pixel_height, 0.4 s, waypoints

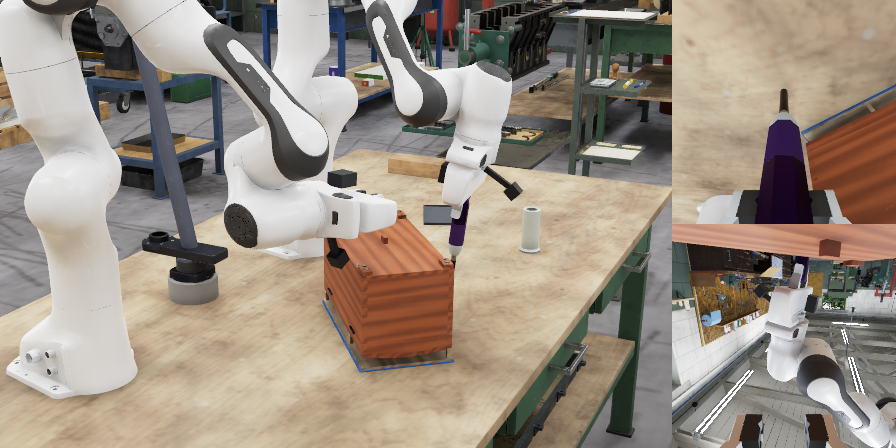R 48 472 1558, 69 7 72, -73 1 69, 25. L 239 574 1815, -18 98 7, -38 0 -93, 28. Camera 757, 0 32 95, 100 1 0

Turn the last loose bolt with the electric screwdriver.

R366197285 L481206183500500499472
